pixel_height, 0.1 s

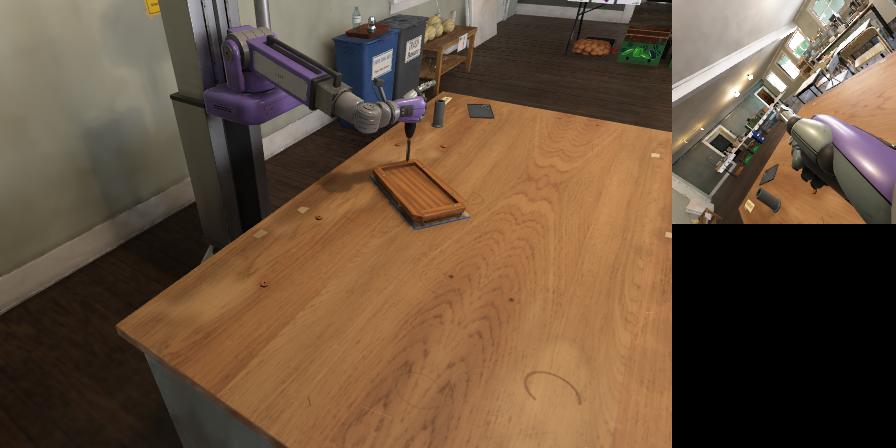R 236 463 1331, 25 5 97, 97 1 -25, 0, tips 66 95 79, 22 31 68, 5 31 71, -10 30 73, -28 42 77. Base. Camera 698, -1 58 82, 100 2 0

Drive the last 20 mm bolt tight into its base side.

R415095232501500500500t498501500i500501495m500501494r500500494l500500498 B500500500
